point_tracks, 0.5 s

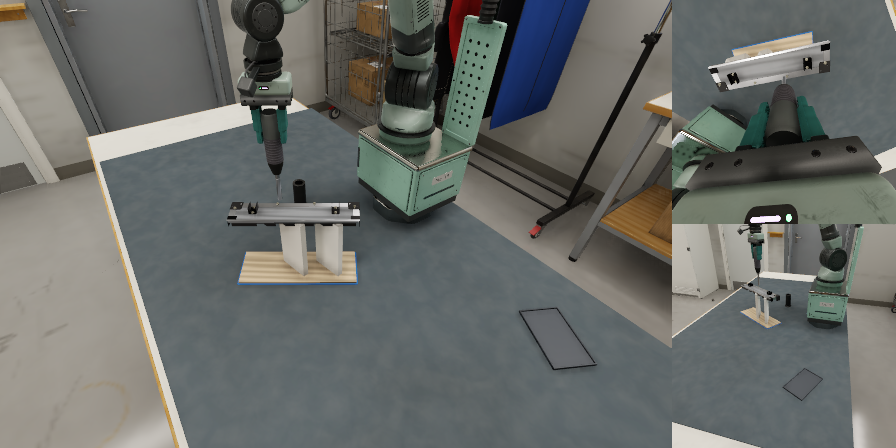R -133 -184 762, 0 76 64, -100 0 0, 37. Camera 1482, 0 -76 -65
0: (263.9, 75.6, 0.684)
1: (284.9, 134.5, 0.762)
2: (257.4, 134.6, 0.762)

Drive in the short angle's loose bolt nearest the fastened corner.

0: (266.8, 82.5, 0.693)
1: (285.0, 140.1, 0.770)
2: (262.6, 140.2, 0.770)
